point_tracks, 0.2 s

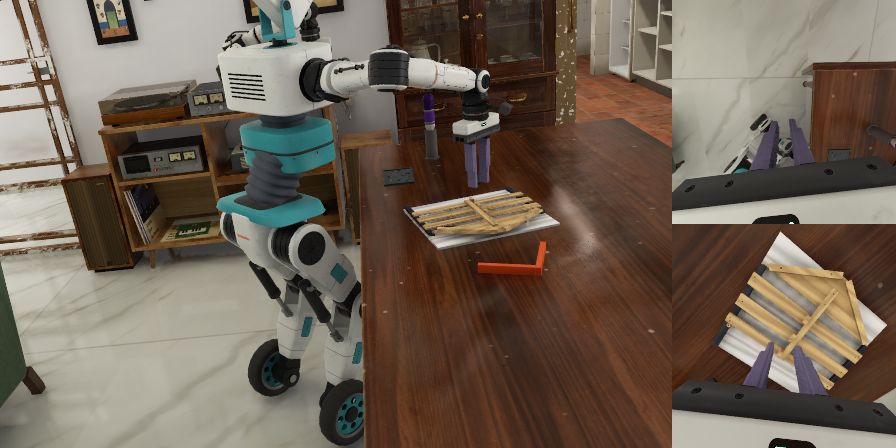R 373 -115 1693, 12 92 37, -77 33 -55, 36. L -65 -475 2266, 12 92 37, 99 -15 5, 20. Base. Camera 663, -13 -92 -37
0: (475.7, 134.5, 1.648)
1: (484.5, 176.0, 1.709)
2: (470.6, 182.2, 1.678)
10: (311.8, 52.2, 2.221)
11: (322.1, 86.3, 2.267)
12: (310.9, 87.9, 2.265)
base: (0.000, 0.000, 0.000)

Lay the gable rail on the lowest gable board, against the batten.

0: (476.1, 131.2, 1.678)
1: (481.6, 171.8, 1.745)
2: (474.1, 178.6, 1.702)
10: (311.8, 52.2, 2.222)
11: (322.1, 86.3, 2.267)
12: (310.9, 87.9, 2.265)
